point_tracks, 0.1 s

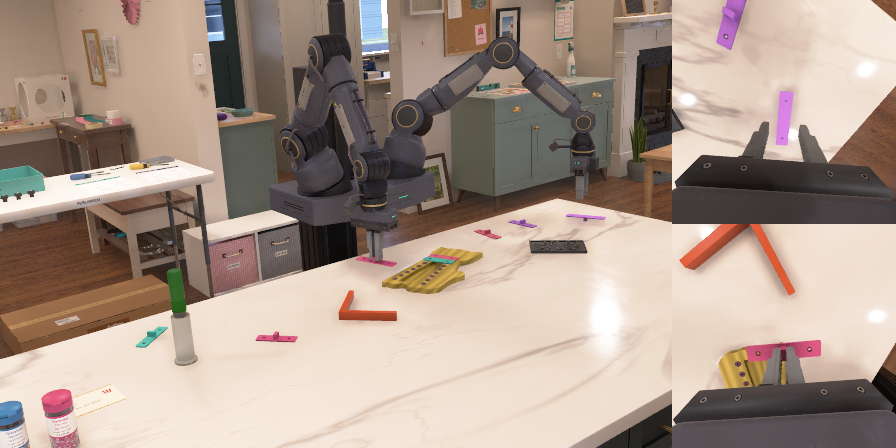R 99 76 1801, 6 96 29, -79 -13 60, 7. L 754 -94 2237, 7 96 28, 52 -27 81, 42. Base. Camera 1434, -7 -96 -28
0: (372.8, 207.1, 1.767)
1: (379.5, 254.7, 1.793)
2: (370.6, 253.1, 1.809)
10: (581.7, 153.8, 2.203)
11: (583.2, 189.9, 2.262)
12: (578.2, 194.7, 2.211)
base: (0.000, 0.000, 0.000)

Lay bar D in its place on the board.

0: (391.1, 207.4, 1.779)
1: (396.5, 254.4, 1.808)
2: (389.7, 253.3, 1.819)
10: (581.8, 153.8, 2.203)
11: (583.2, 190.0, 2.262)
12: (578.2, 194.8, 2.212)
